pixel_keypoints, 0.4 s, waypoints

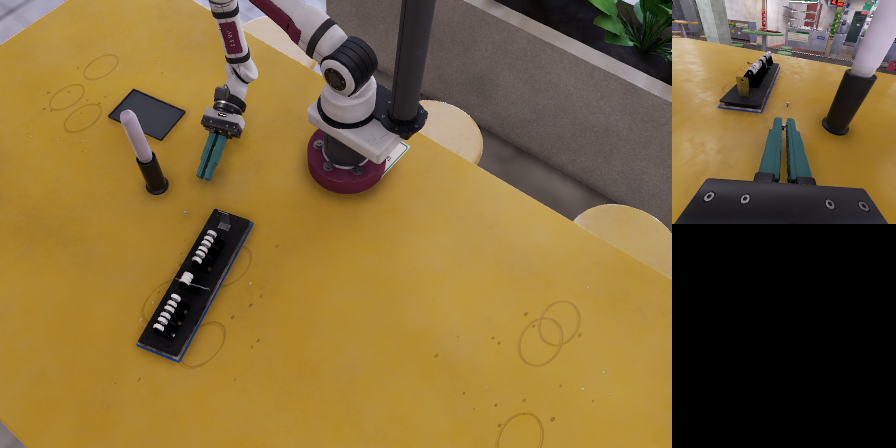R -276 -107 1333, -29 93 -21, -95 -26 16, 6. Camera 1875, 0 -52 -85

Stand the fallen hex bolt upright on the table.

R387353510373430510364427509
